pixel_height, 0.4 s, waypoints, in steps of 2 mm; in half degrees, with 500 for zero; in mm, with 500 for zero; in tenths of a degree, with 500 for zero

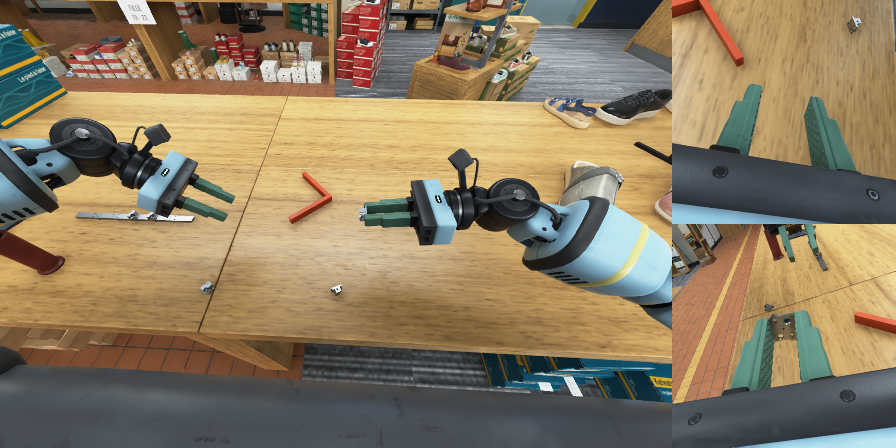R 61 306 254, -99 15 5, 6 10 99, 19. L -225 346 307, 78 62 -3, -4 0 -100, 37. Base. Camera 1234, 0 80 60, 100 0 0

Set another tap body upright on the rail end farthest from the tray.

R352209467513499517481 L264207456498500465496 B500500500
